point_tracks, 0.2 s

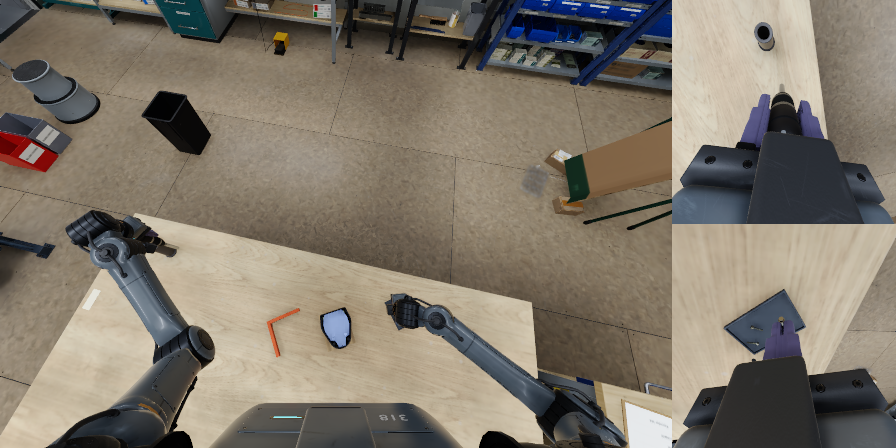R 224 306 842, 8 24 97, -10 -96 25, 2. L -611 46 724, -22 17 96, 59 -76 27, 34. Base. Head 0 69. Camera 970, 0 -36 -93
0: (401.2, 308.4, 0.726)
1: (395.2, 307.5, 0.839)
2: (394.2, 301.4, 0.845)
10: (120.1, 232.7, 0.609)
11: (152.7, 231.0, 0.731)
12: (139.1, 243.9, 0.717)
base: (0.000, 0.000, 0.000)
head: (0.001, 1.200)

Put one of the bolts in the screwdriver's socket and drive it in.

0: (397.7, 307.9, 0.729)
1: (389.5, 305.9, 0.844)
2: (388.8, 300.4, 0.848)
10: (136.2, 237.1, 0.607)
11: (161.9, 238.1, 0.725)
12: (157.1, 243.1, 0.720)
